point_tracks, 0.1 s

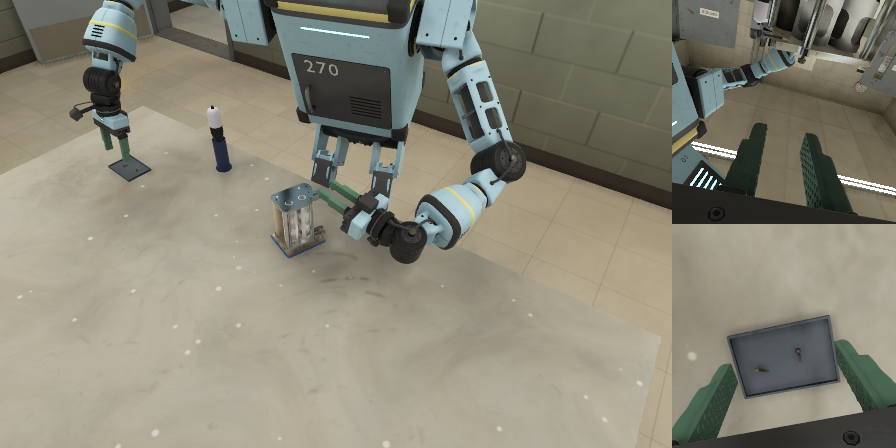R -643 -215 1393, -8 80 59, -77 -43 47, 83. L -14 -74 1050, -79 -55 27, -59 57 -57, 30. Base. Camera 853, 0 -74 -67
0: (108.1, 111.7, 1.322)
1: (126.2, 156.4, 1.368)
2: (106.8, 144.0, 1.417)
10: (372.8, 218.9, 1.017)
11: (322.0, 195.5, 1.036)
12: (335.4, 183.6, 1.064)
base: (0.000, 0.000, 0.000)

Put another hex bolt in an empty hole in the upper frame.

0: (107.6, 113.1, 1.323)
1: (123.2, 155.4, 1.379)
2: (109.9, 146.8, 1.413)
10: (372.8, 218.9, 1.018)
11: (322.0, 195.4, 1.036)
12: (335.4, 183.5, 1.064)
